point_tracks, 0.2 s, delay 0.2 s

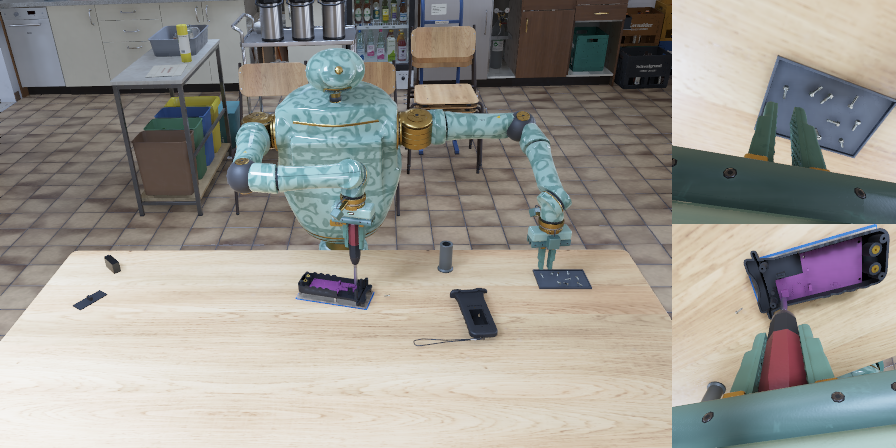R 52 53 1775, 4 87 49, -95 -12 30, 30. L 609 118 1859, 4 88 48, 100 -6 3, 15. Base. Camera 1078, -4 -87 -48
0: (352.3, 203.8, 1.716)
1: (362.1, 243.2, 1.767)
2: (345.1, 240.9, 1.782)
10: (549.2, 227.7, 1.802)
11: (550.1, 263.3, 1.860)
12: (538.3, 264.0, 1.859)
base: (0.000, 0.000, 0.000)

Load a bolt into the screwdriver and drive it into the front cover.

0: (352.5, 205.0, 1.718)
1: (357.2, 243.6, 1.774)
2: (350.3, 242.7, 1.780)
10: (549.4, 227.7, 1.801)
11: (550.2, 263.3, 1.859)
12: (538.4, 264.0, 1.858)
